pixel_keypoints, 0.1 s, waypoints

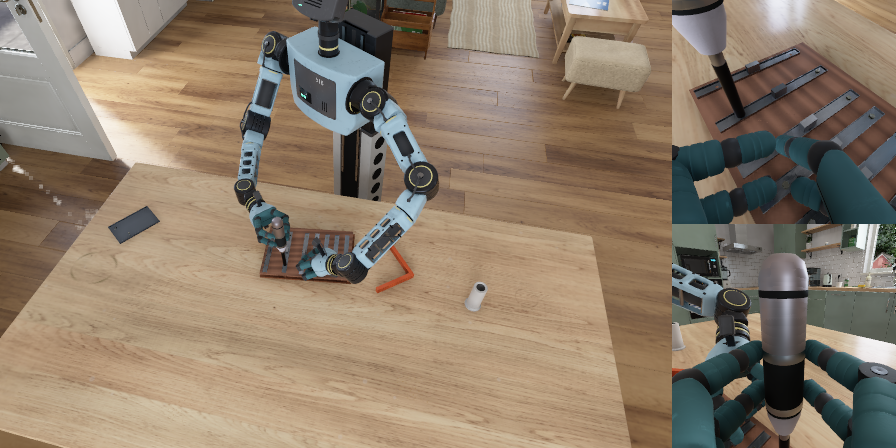R -167 37 1265, 56 63 -54, -83 43 -35, 26, tips 19 -21 130, 19 21 131, -19 21 131, -19 -21 130. L -91 109 1351, -61 -5 79, 66 -58 47, 0, tips 1 0 132, 19 -13 105, -19 -13 106, -19 13 106. Base. Camera 1166, -1 -64 -77

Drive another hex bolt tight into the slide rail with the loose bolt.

R424479499447513497438520501t500521492i500468484m500467484r501533483 L493557500t501499499i500500500m500500500r500500500 B501500500
